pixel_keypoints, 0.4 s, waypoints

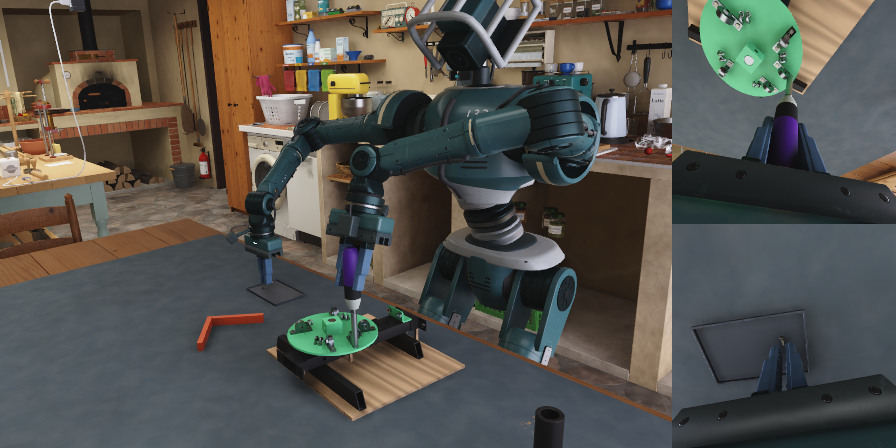R -188 147 1522, 5 96 27, -67 -17 72, 7. L 24 100 985, -18 98 0, 76 14 -64, 29. Base. Camera 584, -5 -96 -28

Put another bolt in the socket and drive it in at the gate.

R426517500434583498426578502 L525483499517586509508583490 B500500500
